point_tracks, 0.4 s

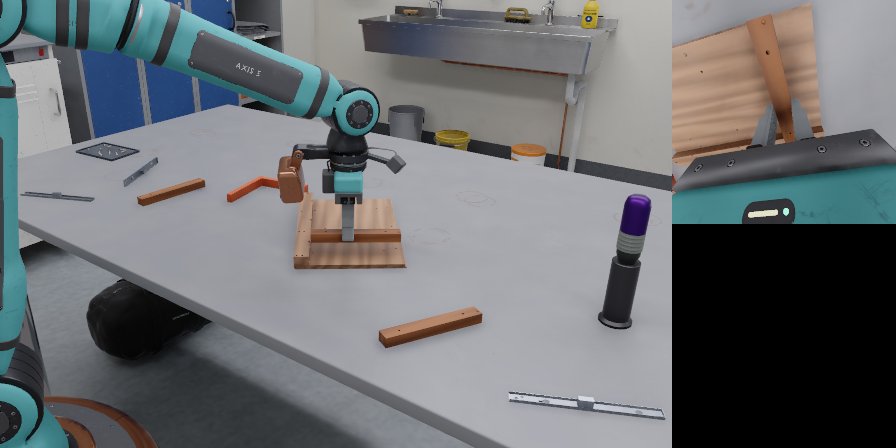R 21 12 1146, 0 92 40, 0 40 -92, 21. Base. Camera 526, -1 -91 -41
0: (347.3, 166.5, 1.098)
1: (346.5, 225.1, 1.165)
2: (347.0, 234.5, 1.127)
base: (0.000, 0.000, 0.000)

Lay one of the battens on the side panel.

0: (346.7, 176.7, 1.104)
1: (345.5, 235.1, 1.168)
2: (345.8, 242.6, 1.140)
